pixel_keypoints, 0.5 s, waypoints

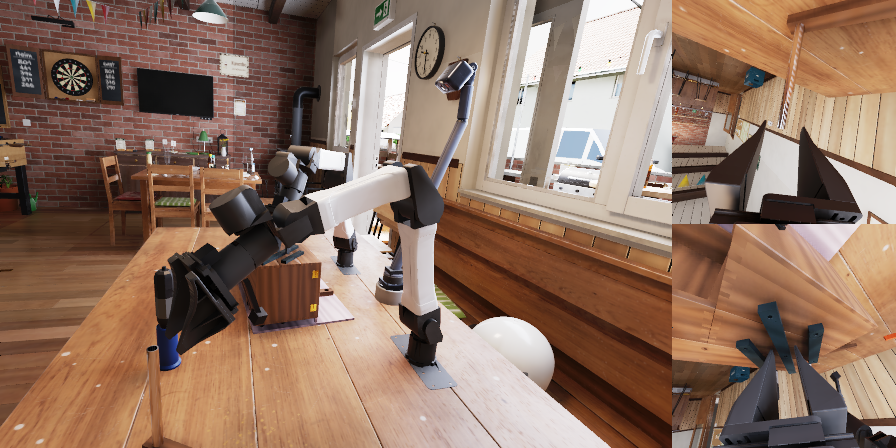R -137 64 915, -26 94 -23, 91 15 -38, 27. L -230 169 515, -68 58 -45, 67 23 -70, 44. Camera 483, 7 -97 -24

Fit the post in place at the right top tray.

R460472500440533498454538502 L392614477332715477318685472
